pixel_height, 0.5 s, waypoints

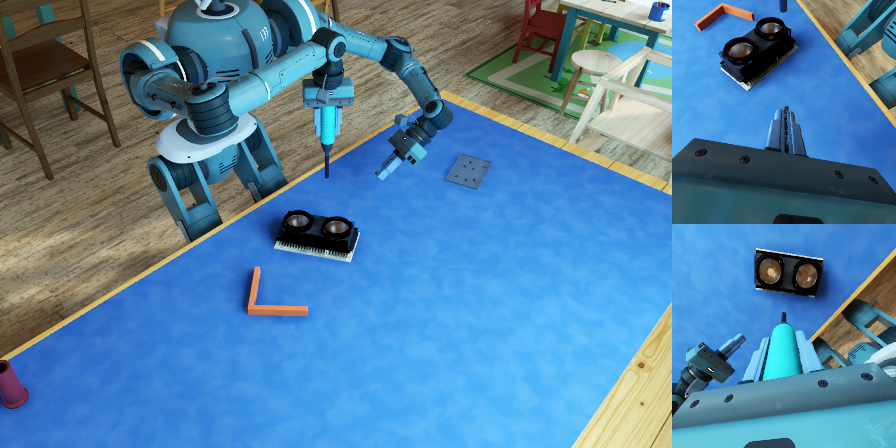R -8 781 1250, 0 100 0, -99 0 -11, 34. L 133 959 1322, -67 65 -35, -31 18 93, 2. Base. Camera 1056, 1 65 76, 100 -2 0

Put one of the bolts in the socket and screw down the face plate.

R326128277500434500466 L347181103499490538501 B500500500
